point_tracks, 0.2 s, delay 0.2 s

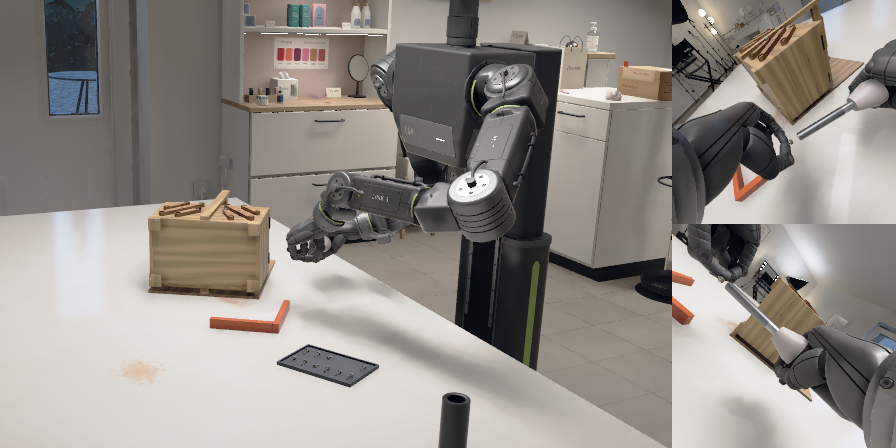R -45 75 1874, -54 82 21, -84 -52 -13, 0, tips 14 41 101, 18 46 104, 4 32 100, -11 40 103, -23 39 90. L -60 79 1738, 2 89 46, 97 10 -24, 0, tips 15 -35 90, 16 -45 92, 6 -38 53, -9 -37 47, -19 -35 43. Base. Camera 622, 4 -97 -26
0: (344.1, 212.0, 1.848)
1: (318.0, 259.9, 1.875)
2: (310.2, 255.1, 1.873)
3: (0.014, 0.041, 0.101)
4: (0.018, 0.046, 0.104)
5: (0.004, 0.032, 0.100)
6: (-0.011, 0.040, 0.103)
7: (-0.023, 0.039, 0.090)
10: (302.8, 208.6, 1.682)
11: (309.8, 262.8, 1.735)
12: (300.2, 261.7, 1.740)
13: (0.015, -0.035, 0.090)
14: (0.016, -0.045, 0.092)
15: (0.006, -0.038, 0.053)
16: (-0.009, -0.037, 0.047)
17: (-0.019, -0.035, 0.043)
base: (0.000, 0.000, 0.000)

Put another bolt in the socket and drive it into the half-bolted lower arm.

0: (343.3, 212.3, 1.844)
1: (317.3, 260.3, 1.871)
2: (309.5, 255.5, 1.868)
3: (0.017, 0.056, 0.094)
4: (0.016, 0.030, 0.096)
5: (0.004, 0.031, 0.100)
7: (-0.023, 0.038, 0.089)
10: (302.9, 208.5, 1.683)
11: (309.9, 262.7, 1.735)
12: (300.3, 261.6, 1.740)
13: (0.018, -0.053, 0.077)
14: (0.019, -0.030, 0.080)
15: (0.006, -0.038, 0.052)
17: (-0.018, -0.035, 0.043)
